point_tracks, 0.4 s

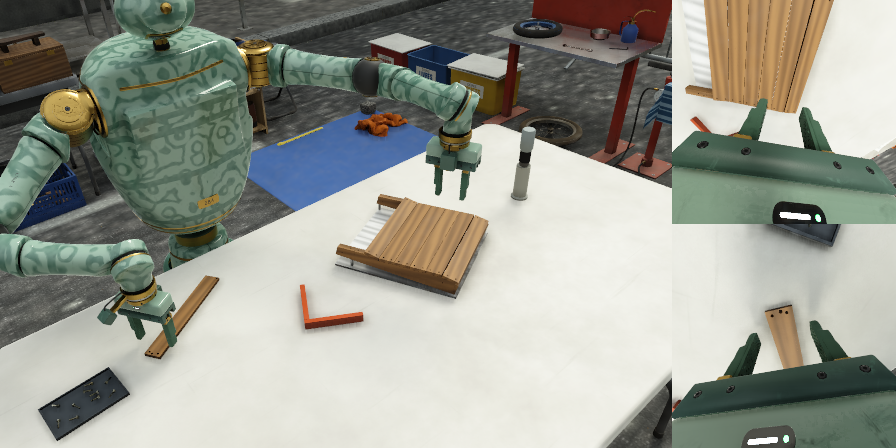R -389 242 1200, 6 81 58, -95 -14 29, 70. L 260 -74 1262, 5 82 57, 89 22 -40, 45. Base. Camera 893, -6 -82 -57
0: (140.6, 294.2, 1.131)
1: (172.9, 339.4, 1.188)
2: (137.4, 331.3, 1.213)
10: (453.4, 142.9, 1.193)
11: (463.9, 193.5, 1.249)
12: (435.9, 187.7, 1.275)
base: (0.000, 0.000, 0.000)

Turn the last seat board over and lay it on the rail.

0: (140.6, 295.2, 1.132)
1: (173.0, 340.4, 1.189)
2: (137.5, 332.4, 1.214)
10: (453.3, 142.9, 1.193)
11: (463.9, 193.5, 1.249)
12: (435.8, 187.7, 1.275)
